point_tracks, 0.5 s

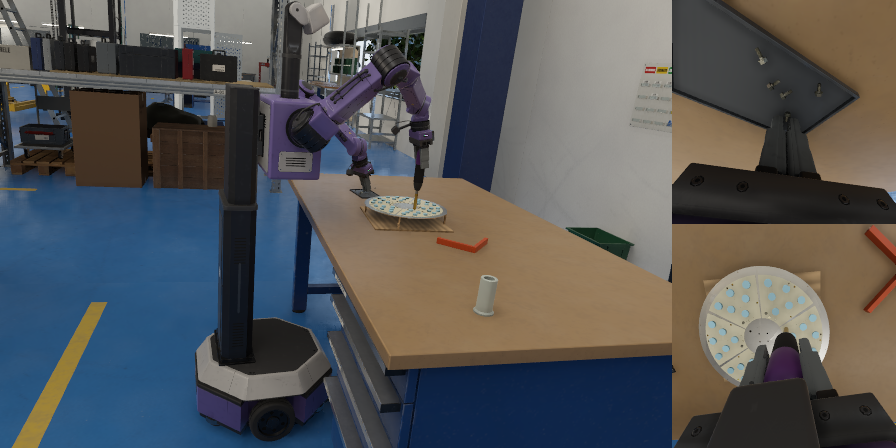R 307 -215 1790, 11 93 34, 25 30 -92, 36. L 140 -165 2281, 24 80 54, -66 -27 70, 6. Base. Camera 523, 8 -95 -29
0: (419.1, 129.2, 1.749)
1: (417.9, 161.3, 1.815)
2: (424.3, 164.3, 1.764)
10: (360.2, 163.8, 2.216)
11: (363.8, 186.1, 2.291)
12: (367.9, 187.3, 2.272)
base: (0.000, 0.000, 0.000)

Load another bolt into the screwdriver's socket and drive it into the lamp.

0: (419.0, 129.1, 1.749)
1: (419.8, 162.2, 1.798)
2: (422.1, 163.2, 1.780)
10: (359.9, 164.2, 2.217)
11: (363.4, 186.5, 2.292)
12: (367.8, 187.8, 2.272)
